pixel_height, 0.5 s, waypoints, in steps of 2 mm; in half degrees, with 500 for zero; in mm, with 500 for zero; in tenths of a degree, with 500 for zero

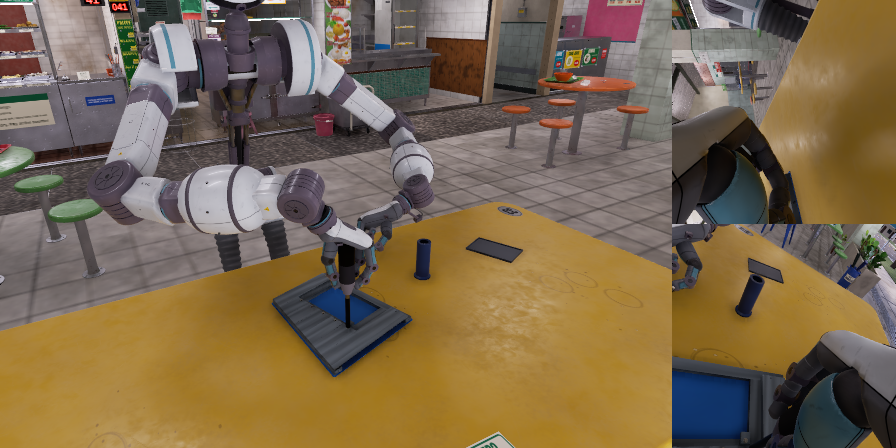R 11 551 901, -6 100 0, 94 6 34, 20, tips 21 32 152, 33 67 153, 8 78 154. L 77 651 1224, -28 55 -79, 94 0 -33, 0, tips 24 -51 133, 28 -66 135, 9 -55 81. Base. Camera 1458, -1 42 91, 100 3 0

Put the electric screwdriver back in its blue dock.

R346269466500500500485t500529491i498492497m500481491 L366250404t501497499i500502499m500500500 B501499500
